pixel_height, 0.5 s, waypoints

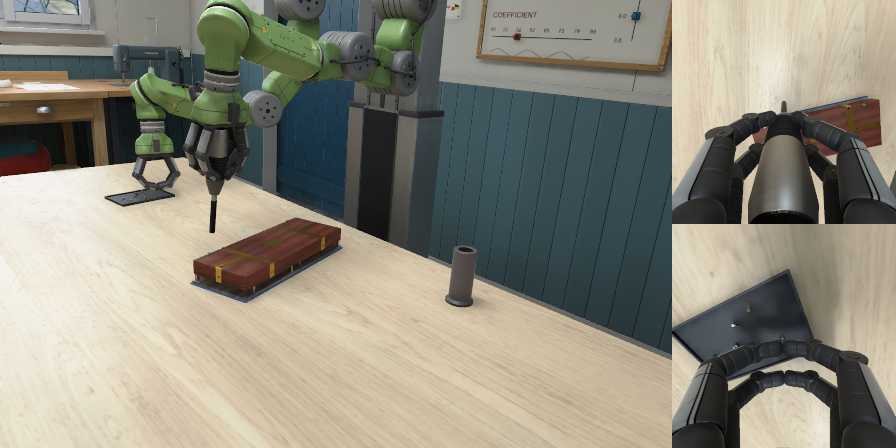R -451 402 1407, 6 99 -11, 90 -1 43, 0, tips 18 -7 131, 18 6 131, -18 6 130, -18 -6 130. L -207 240 982, -10 99 10, 72 0 70, 14, tips 19 14 145, 18 -16 145, -18 -12 144, -18 12 144. Base. Camera 423, 1 32 95, 100 -5 0

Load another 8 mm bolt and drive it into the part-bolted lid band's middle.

R157171077499565482500t500502499i500497498m500497499r500503499 L203171158545505542487t498481490i506528486m506523488r506477488 B500500500
